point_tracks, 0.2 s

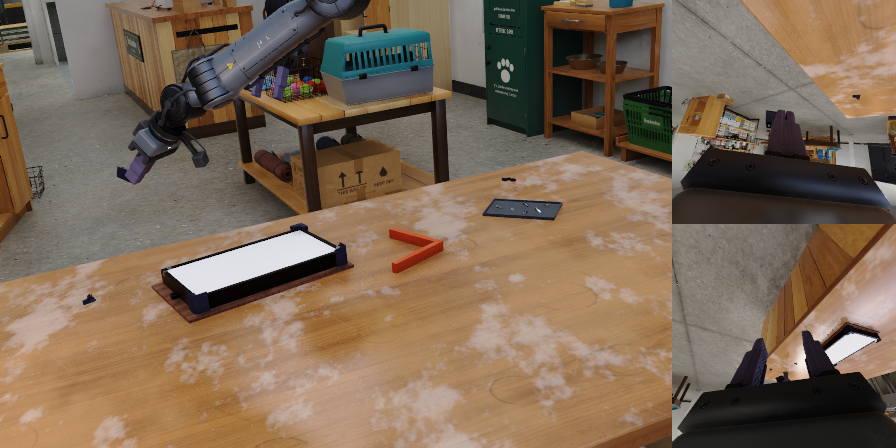R -161 -307 1824, -18 98 1, 87 17 -46, 50. L -401 -97 1551, -58 62 53, -42 33 -85, 0. Base. Camera 583, -10 -93 -35
0: (275.7, 41.3, 1.823)
1: (254.0, 90.4, 1.840)
2: (279.0, 93.1, 1.808)
10: (161.7, 133.0, 1.488)
11: (130.6, 175.6, 1.542)
12: (137.1, 172.8, 1.560)
base: (0.000, 0.000, 0.000)

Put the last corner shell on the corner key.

0: (272.8, 38.2, 1.818)
1: (248.9, 86.3, 1.822)
2: (275.9, 89.6, 1.799)
10: (169.1, 127.5, 1.489)
11: (138.8, 166.2, 1.554)
12: (147.2, 163.5, 1.571)
